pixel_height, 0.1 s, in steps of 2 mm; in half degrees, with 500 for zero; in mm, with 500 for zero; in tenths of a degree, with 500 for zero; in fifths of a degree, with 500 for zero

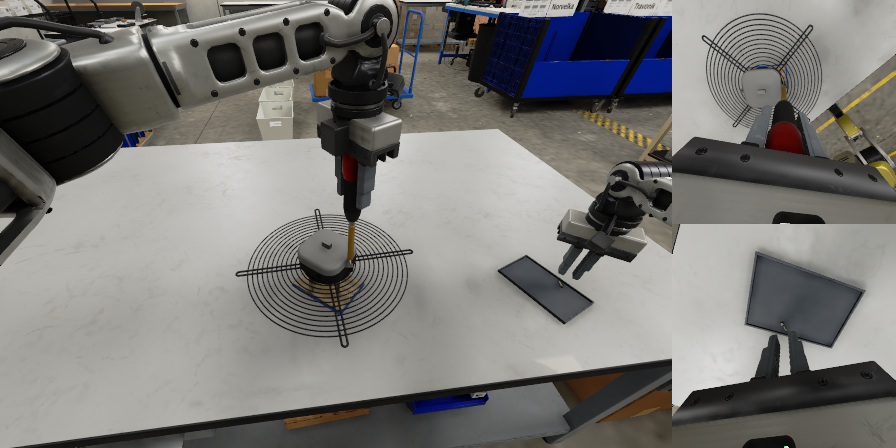R 476 451 392, 0 100 -1, -85 0 53, 14. L 26 243 361, 0 100 0, 60 0 -80, 35. Base. Head 0 40. Camera 1255, 0 64 77, 100 0 0

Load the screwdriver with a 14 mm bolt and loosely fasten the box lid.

R570269402 L353191507500500500490 B500500500 E499500
